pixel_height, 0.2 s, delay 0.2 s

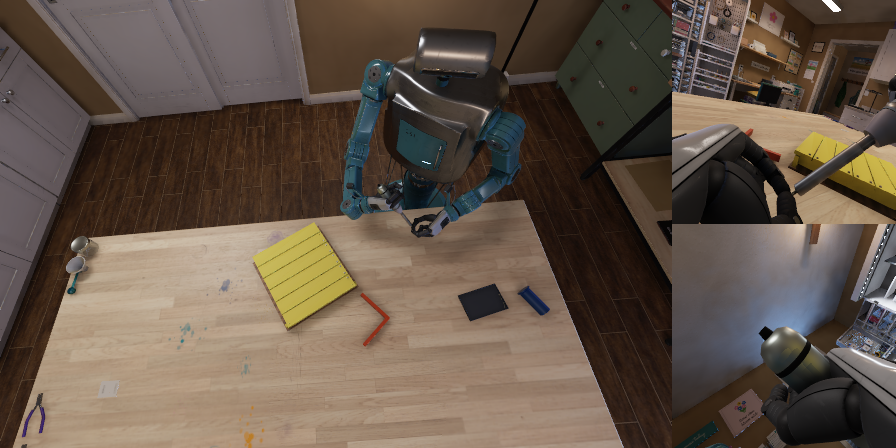R 179 888 591, 79 -37 49, 31 -45 -84, 0, tips 34 64 103, 20 38 68, 6 37 67. L 217 1047 509, -87 46 16, 25 14 96, 0, tips 18 -41 106, 19 -53 107, 7 -45 63. Base. Camera 1157, -5 89 45, 100 6 0

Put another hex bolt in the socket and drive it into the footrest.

R403184269499500500500t499501499i501507490m500509490 L410226111500500500500t501495497i501504498m500500500
